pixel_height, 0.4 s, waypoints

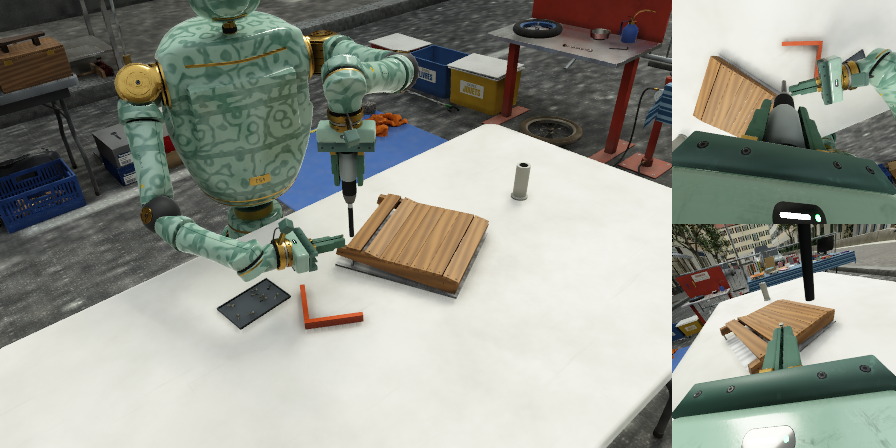R -39 752 1016, 91 11 40, 41 -1 -91, 2. L -8 572 986, 0 100 0, -99 0 11, 36. Base. Camera 893, -3 57 82, 100 6 0

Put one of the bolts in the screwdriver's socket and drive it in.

R340240141501500500498 L348178323500500500490
